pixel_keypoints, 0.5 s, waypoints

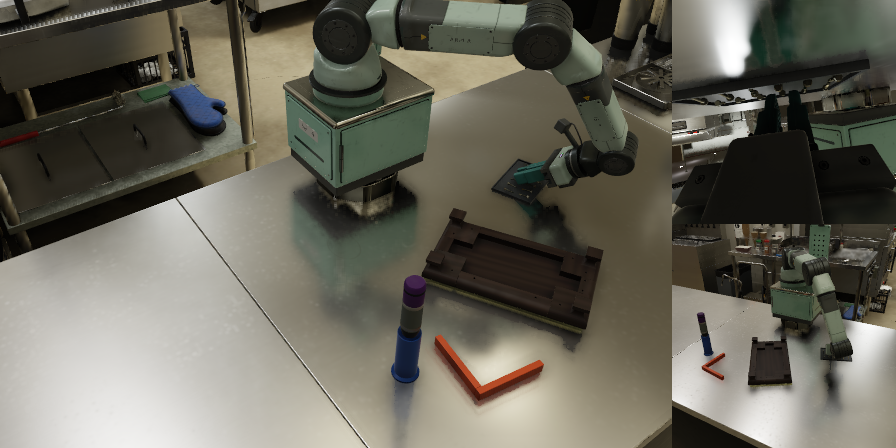R 435 -113 1448, -66 16 73, -56 54 -62, 12. Camera 882, 0 -76 -65

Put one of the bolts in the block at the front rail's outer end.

R730410503685424500682431505
